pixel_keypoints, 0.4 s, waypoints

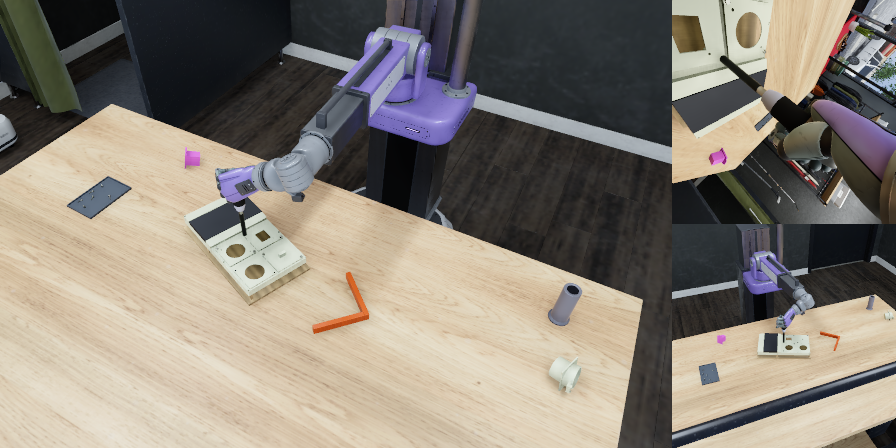R -259 -109 1278, -46 -40 79, -78 61 -14, 0, tips 36 65 102, 19 31 73, 5 29 74, -8 26 70, -18 29 64. Base. Camera 1021, 1 -71 -71

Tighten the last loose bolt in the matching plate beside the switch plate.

R407459499394428499387435499t498503498i501500484m500500500r500500499l503500496
